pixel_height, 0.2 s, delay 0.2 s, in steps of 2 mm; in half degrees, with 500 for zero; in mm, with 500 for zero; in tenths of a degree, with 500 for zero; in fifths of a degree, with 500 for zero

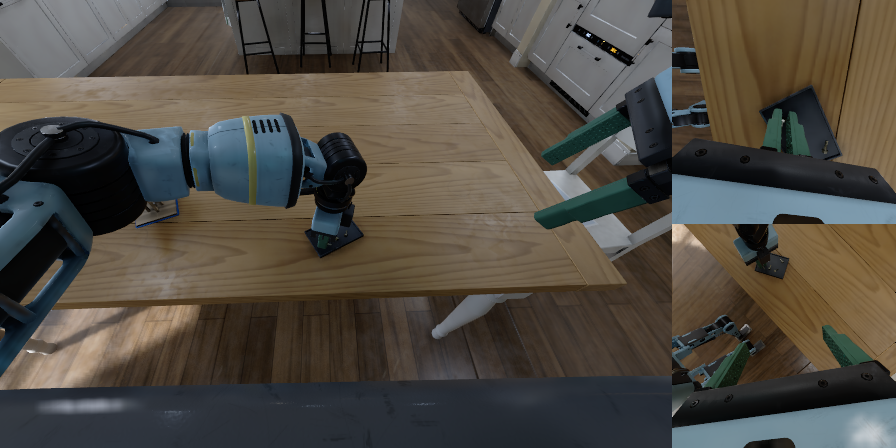R 246 202 205, -37 91 21, 48 0 88, 102. L -27 472 299, -16 98 -7, 17 10 98, 8. Base. Head -1 54. Camera 1251, 0 81 59, 100 0 0

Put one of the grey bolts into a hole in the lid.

R554181524 L320231397503504497492 B500500500
